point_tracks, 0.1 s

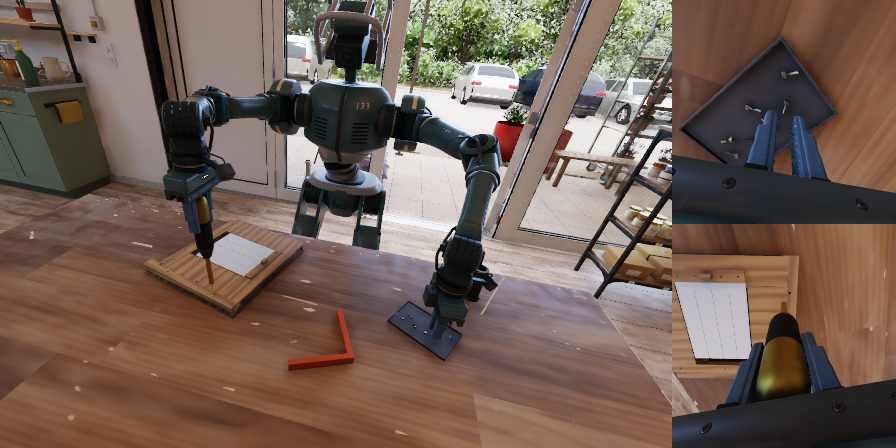R -283 -4 640, -9 85 52, -22 49 -85, 36. L 223 235 683, -8 86 50, -9 50 -86, 15. Base. Camera 563, 8 -86 -51
0: (191.2, 166.8, 0.579)
1: (207.6, 214.8, 0.664)
2: (191.9, 227.7, 0.617)
10: (449.3, 287.9, 0.622)
11: (436.4, 334.6, 0.668)
12: (433.4, 322.1, 0.698)
base: (0.000, 0.000, 0.000)

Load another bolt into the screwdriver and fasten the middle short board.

0: (191.2, 166.0, 0.578)
1: (202.9, 218.0, 0.648)
2: (197.2, 222.7, 0.631)
10: (448.9, 288.9, 0.624)
11: (435.8, 334.4, 0.672)
12: (433.3, 324.1, 0.697)
